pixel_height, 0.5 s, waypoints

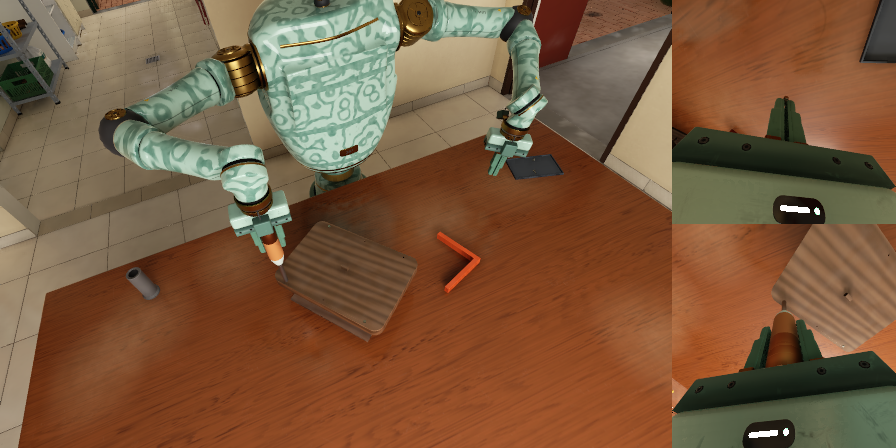R -207 599 481, -1 100 0, 96 1 29, 34. L 377 750 816, -21 98 -7, 96 19 -22, 2. Base. Camera 840, -9 75 65, 99 11 0

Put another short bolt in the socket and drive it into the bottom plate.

R271244237500501500490 L465179115524401537502 B500500500
